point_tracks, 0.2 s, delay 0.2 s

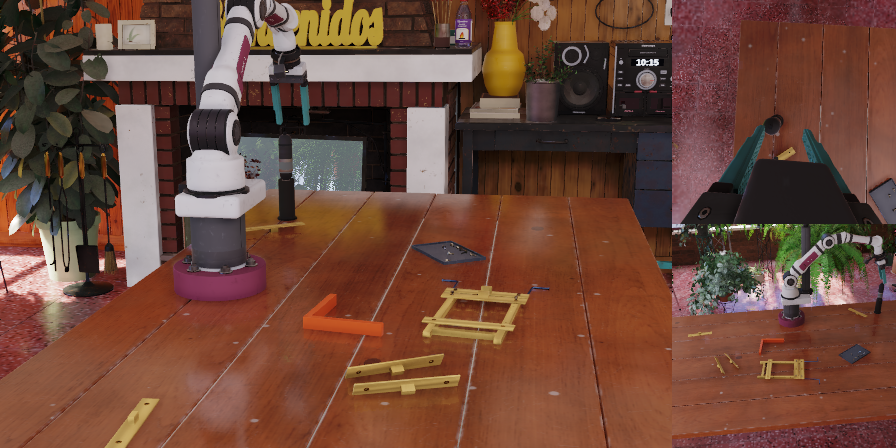R -102 -249 2250, 8 86 50, 97 5 -24, 55. Camera 514, -1 -97 -23
0: (286.7, 70.2, 2.190)
1: (276.7, 117.6, 2.259)
2: (307.1, 118.5, 2.241)

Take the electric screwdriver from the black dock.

0: (279.6, 73.0, 2.202)
1: (268.8, 120.0, 2.269)
2: (299.5, 120.5, 2.257)
